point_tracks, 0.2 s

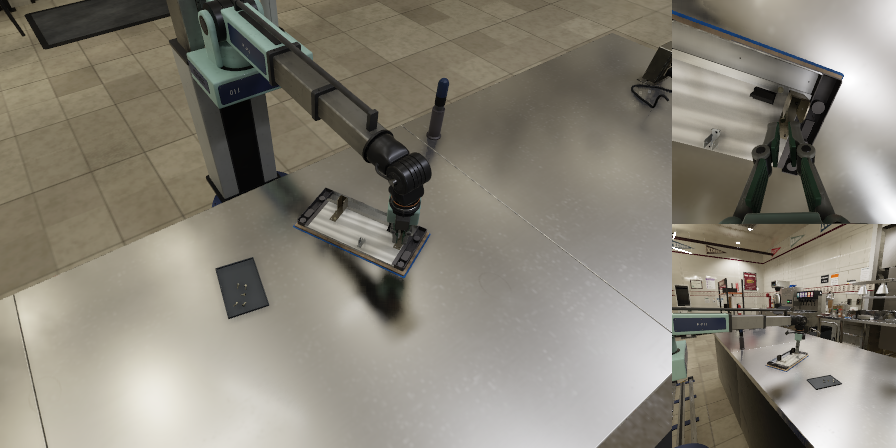R 159 32 1101, 4 60 80, 98 12 -13, 11. Base. Camera 1647, -1 -67 -74
0: (403.3, 205.4, 1.004)
1: (392.9, 235.0, 1.103)
2: (405.3, 236.5, 1.099)
base: (0.000, 0.000, 0.000)

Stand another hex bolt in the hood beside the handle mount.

0: (403.5, 204.5, 1.001)
1: (393.1, 234.3, 1.099)
2: (405.5, 235.8, 1.095)
